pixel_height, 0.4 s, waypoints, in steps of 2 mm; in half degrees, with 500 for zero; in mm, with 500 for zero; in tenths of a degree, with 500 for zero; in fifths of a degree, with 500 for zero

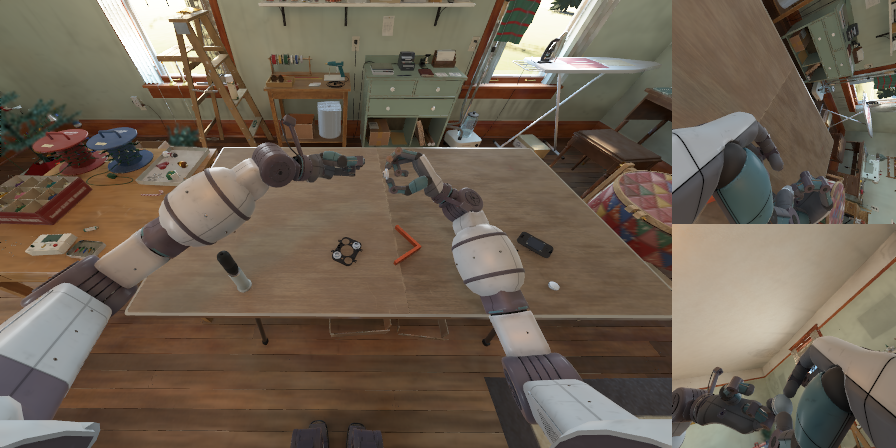R 143 406 531, -99 11 -2, -10 -71 70, 11, tips 25 34 133, 26 77 135, 9 54 85. L 79 374 531, 100 -1 -1, -1 -71 -71, 16, tips 24 -32 134, 26 -83 135, 9 -54 93. Base. Head 0 50. Camera 1493, 0 77 64, 100 0 0

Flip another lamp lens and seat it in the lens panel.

R375164554499503512497t500500499i501497499m500500501 L363163560500500500501t500500500i500500500m500500500 B500500500 E500501
